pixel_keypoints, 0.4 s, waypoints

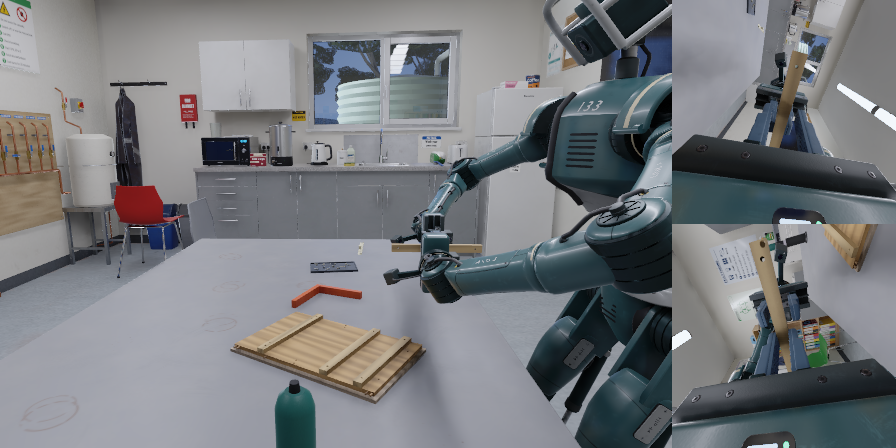R 225 50 950, -6 19 -98, 1 98 19, 15. L 194 54 928, 7 -19 98, -1 -98 -19, 32. Base. Camera 404, -1 -98 -19

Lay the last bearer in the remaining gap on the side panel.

R593515500602526501601539498 L598559502590519502589553502 B500500500
